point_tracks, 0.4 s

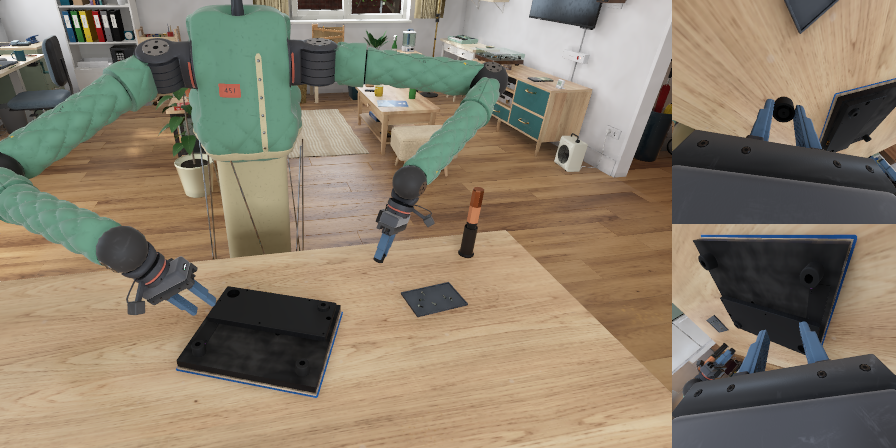R -292 174 933, 52 61 60, -85 44 30, 43. L 125 80 1179, -32 90 28, -45 12 -89, 28. Base. Camera 758, 1 -86 -51
0: (157.6, 273.6, 0.861)
1: (211.2, 297.9, 0.924)
2: (189.2, 308.9, 0.942)
10: (396.4, 212.3, 1.145)
11: (377.4, 253.9, 1.158)
12: (383.7, 250.8, 1.200)
base: (0.000, 0.000, 0.000)

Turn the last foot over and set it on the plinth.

0: (149.5, 270.8, 0.874)
1: (210.4, 283.6, 0.922)
2: (195.7, 296.5, 0.955)
10: (380.0, 216.3, 1.114)
11: (353.5, 254.4, 1.121)
12: (356.6, 255.1, 1.138)
